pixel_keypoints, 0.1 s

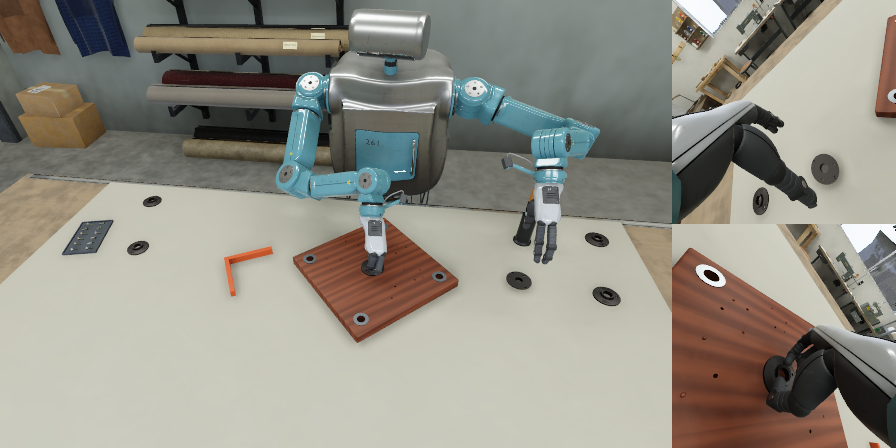R 97 111 1070, -6 77 64, 2 64 -77, 12, tips 17 29 107, 18 66 108, 6 45 63. L 458 39 958, 3 78 63, 9 -63 77, 96, tips 15 12 123, 21 -106 124, 4 -106 125. Base. Camera 1550, -3 -78 -63

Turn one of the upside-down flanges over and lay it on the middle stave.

R542510500536554503537571497t500499500i500501500m500500500 L710461500688500500702549500 B500500500
